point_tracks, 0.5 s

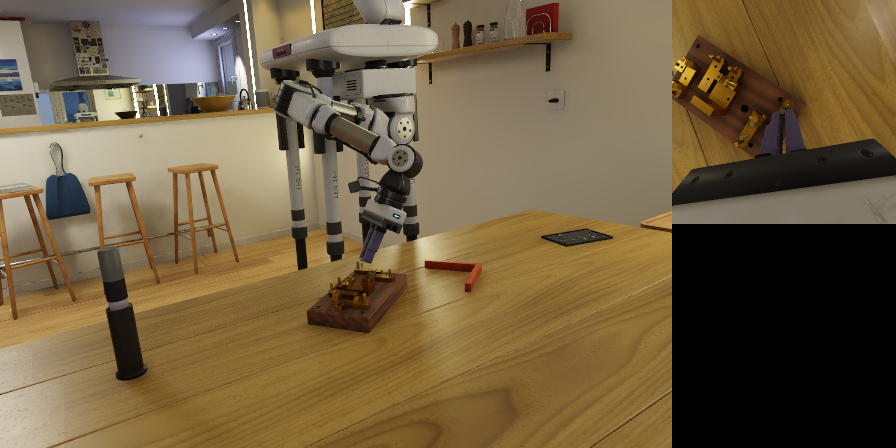R 68 71 1067, -37 93 7, -34 -20 92, 6. Base. Camera 399, -7 -97 -24
0: (386.3, 204.7, 1.059)
1: (368.3, 256.9, 1.055)
2: (363.6, 253.8, 1.079)
base: (0.000, 0.000, 0.000)

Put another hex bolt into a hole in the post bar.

0: (386.6, 207.2, 1.060)
1: (368.6, 259.3, 1.056)
2: (363.8, 256.1, 1.080)
